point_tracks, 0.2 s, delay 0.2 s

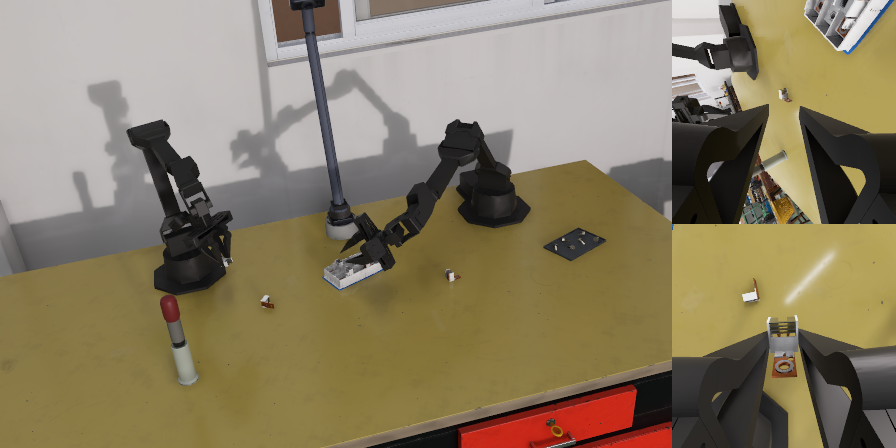R -284 91 1806, 34 88 33, -49 47 -74, 21. L 27 81 1822, -77 41 49, 52 84 11, 25. Camera 1095, -10 -87 -49
0: (203.2, 217.1, 1.766)
1: (227.1, 255.1, 1.821)
2: (217.4, 263.2, 1.791)
10: (383.3, 235.7, 1.763)
11: (350.1, 262.2, 1.824)
12: (340.8, 247.3, 1.819)

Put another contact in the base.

0: (229.8, 214.0, 1.762)
1: (254.5, 251.1, 1.816)
2: (249.4, 257.6, 1.792)
10: (394.0, 238.5, 1.744)
11: (356.3, 263.4, 1.796)
12: (347.0, 249.3, 1.780)
